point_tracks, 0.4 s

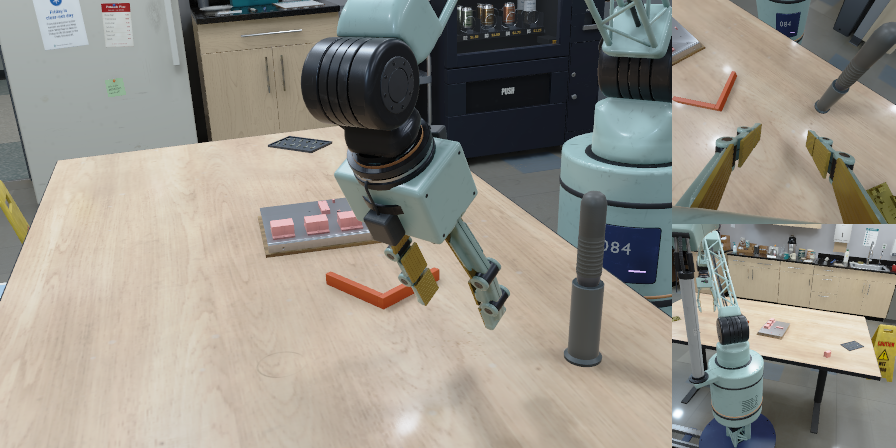R 150 91 916, 38 66 65, 72 22 -65, 88. Base. Camera 550, -6 -92 -38
0: (427.3, 232.6, 0.838)
1: (421.0, 283.7, 0.951)
2: (493.4, 308.8, 0.881)
base: (0.000, 0.000, 0.000)

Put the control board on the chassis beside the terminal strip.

0: (486.6, 258.6, 0.766)
1: (455.6, 325.5, 0.867)
2: (547.5, 350.0, 0.805)
